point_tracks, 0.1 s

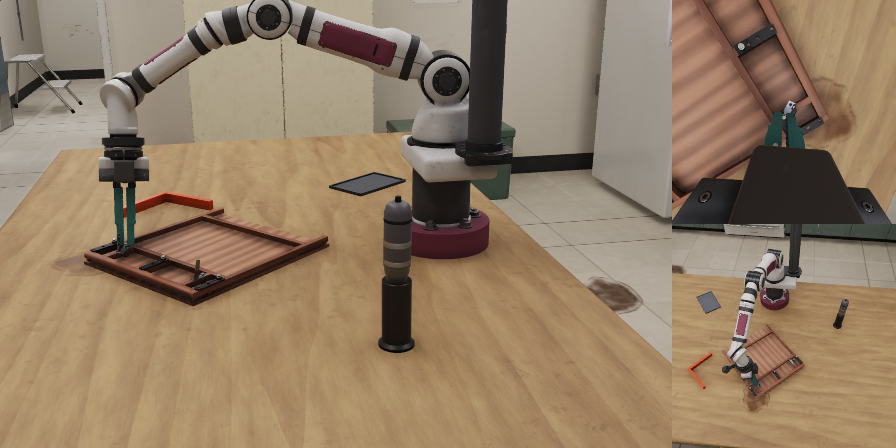R -359 24 1355, -1 99 12, -96 2 -27, 5. Camera 1254, -2 -95 -33
0: (122.9, 166.9, 1.341)
1: (132.2, 237.0, 1.358)
2: (117.1, 237.5, 1.352)

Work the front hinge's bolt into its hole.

0: (123.7, 174.5, 1.343)
1: (134.2, 244.3, 1.361)
2: (117.9, 245.0, 1.354)
